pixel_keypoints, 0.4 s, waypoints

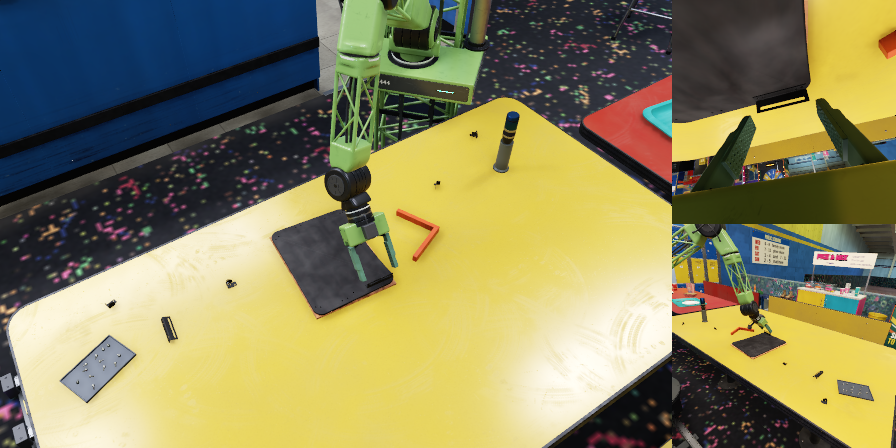R 107 118 1462, 32 93 15, 89 -36 29, 81. Base. Camera 1971, -3 -68 -73

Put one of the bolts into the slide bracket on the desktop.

R526475467522556466560531468 B500500500
